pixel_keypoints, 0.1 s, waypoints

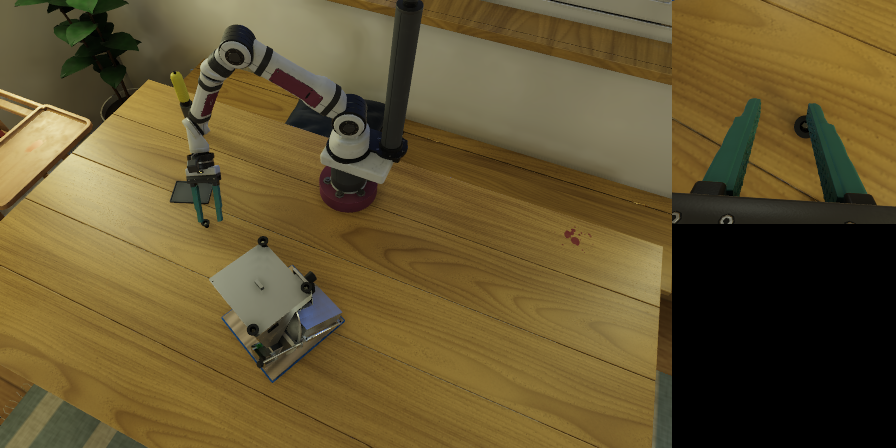R -342 -18 1223, 7 96 27, -99 5 9, 42. Camera 1054, -1 -56 -83

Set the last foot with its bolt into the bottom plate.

R363425487381488504359486503
